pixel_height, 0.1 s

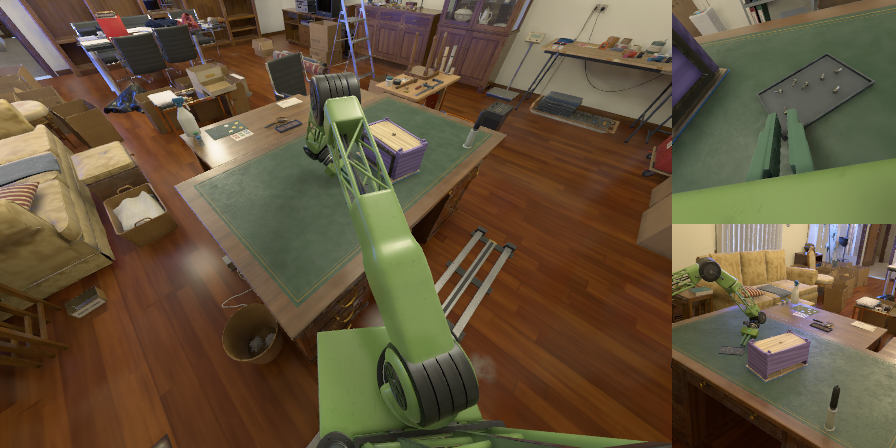R 81 712 866, 75 50 -44, -51 0 -86, 11. Base. Head -5 50. Camera 737, 0 77 64, 100 0 0

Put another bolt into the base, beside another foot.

R354183019 B500500500
